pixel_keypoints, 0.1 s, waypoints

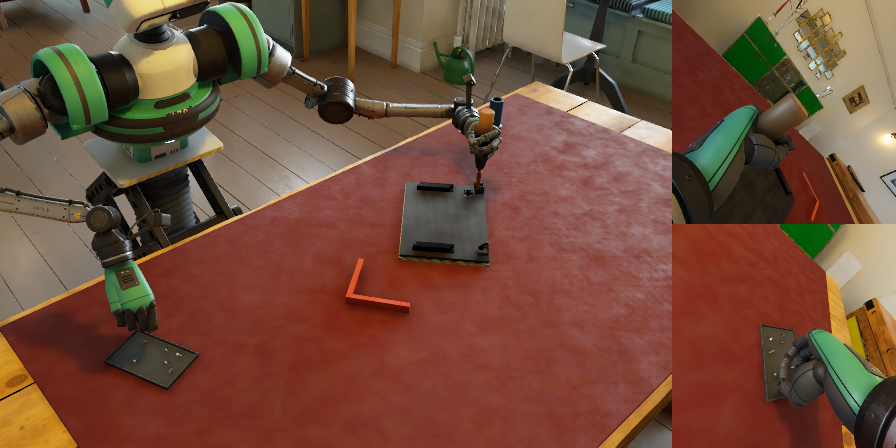R -359 198 1315, -1 81 58, 52 50 -69, 0, tips 17 41 107, 19 50 108, 6 44 65, -10 42 58, -22 41 52. L 323 -181 1614, -50 49 -72, -87 -28 42, 0, tips 14 -47 121, 23 -44 123, 5 -46 123, -9 -34 66, -21 -36 66. Base. Camera 1720, 0 -82 -58

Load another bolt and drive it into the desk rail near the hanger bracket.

R300581500310648500313658500t503514491i503487490m500500500r500500500l500500501 L653356501632384501640386501t499482491i495512493m500511493r499497496l500496493 B500500500
